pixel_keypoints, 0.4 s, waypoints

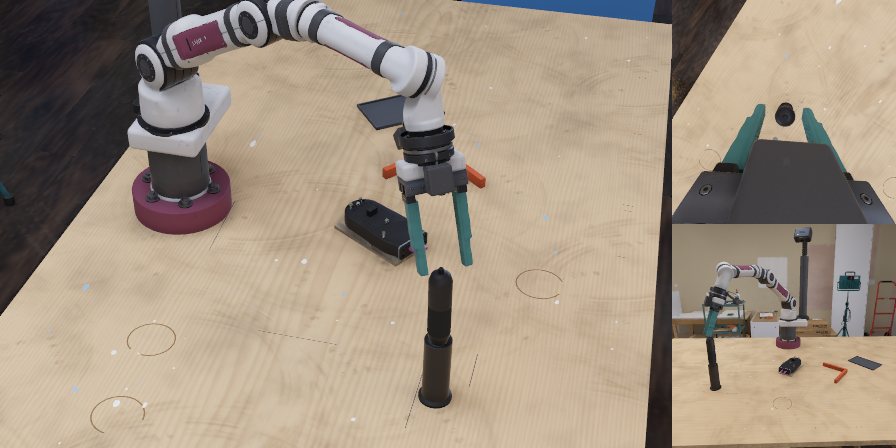R 139 47 1440, 16 95 28, -96 21 -16, 48. Camera 1160, -1 -80 -60

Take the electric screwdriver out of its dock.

R594433505630557506581573506
